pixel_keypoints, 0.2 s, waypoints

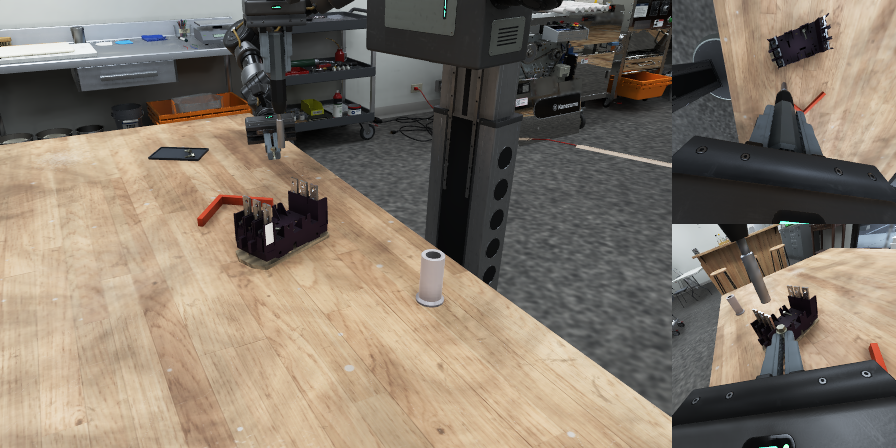R -135 -155 1214, 16 67 -72, -99 12 -11, 5. L -114 -306 1075, 1 90 44, -96 13 -25, 29. Base. Camera 540, -1 -90 -44

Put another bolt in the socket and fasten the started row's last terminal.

R439357482448398476440399476 L437162499435262503446261496 B500500500
